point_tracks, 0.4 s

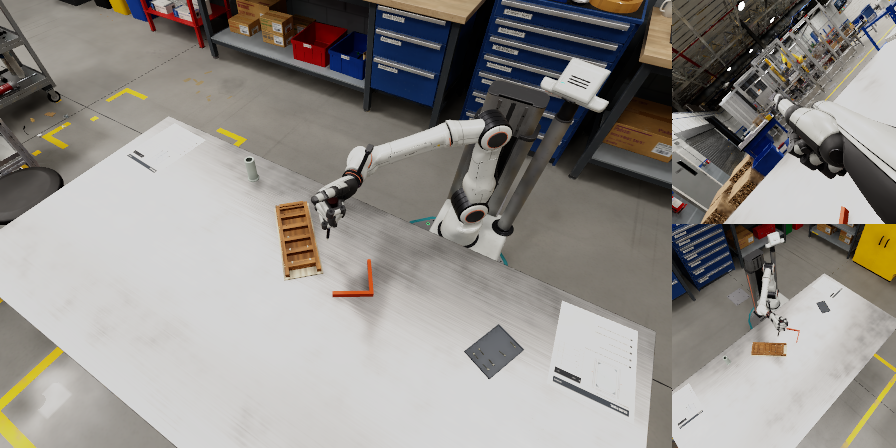R 15 13 1021, 22 82 -53, -97 11 -22, 0, tips 92 136 113, 31 53 87, 8 50 78, -17 52 69, -40 56 88. Base. Camera 1847, 0 -63 -78
0: (331.2, 193.8, 1.085)
1: (344.0, 227.5, 1.023)
2: (337.0, 228.3, 1.019)
3: (0.092, 0.136, 0.113)
4: (0.031, 0.053, 0.087)
5: (0.008, 0.050, 0.078)
6: (-0.017, 0.052, 0.069)
7: (-0.040, 0.056, 0.088)
base: (0.000, 0.000, 0.000)

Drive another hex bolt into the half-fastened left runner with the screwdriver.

0: (310.2, 178.9, 1.120)
1: (319.4, 208.1, 1.047)
2: (312.4, 208.7, 1.043)
3: (0.091, 0.136, 0.113)
4: (0.031, 0.057, 0.083)
5: (0.008, 0.054, 0.078)
6: (-0.017, 0.053, 0.068)
7: (-0.040, 0.057, 0.087)
